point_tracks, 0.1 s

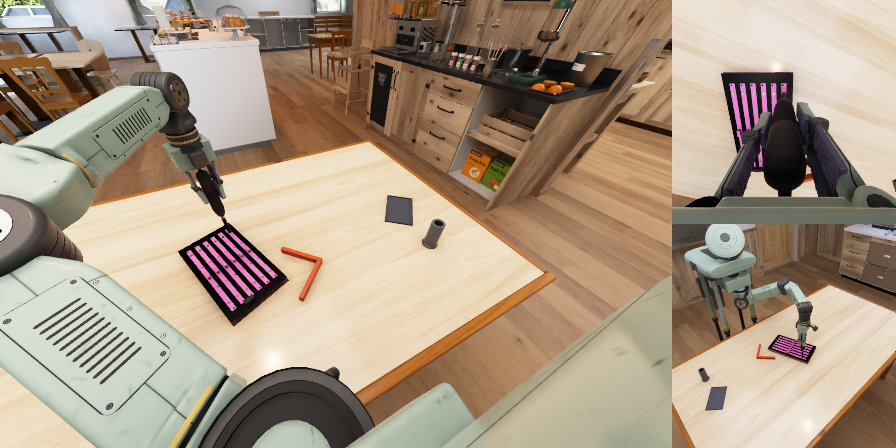R -340 -83 610, 0 71 71, 68 -52 52, 31. Base. Head -26 45. Camera 551, 0 -71 -71
0: (190.3, 151.6, 0.525)
1: (201.1, 196.9, 0.597)
2: (219.1, 188.6, 0.623)
base: (0.000, 0.000, 0.000)
head: (-0.456, 0.787)

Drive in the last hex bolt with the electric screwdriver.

0: (190.0, 151.8, 0.524)
1: (206.4, 194.6, 0.604)
2: (213.7, 191.2, 0.614)
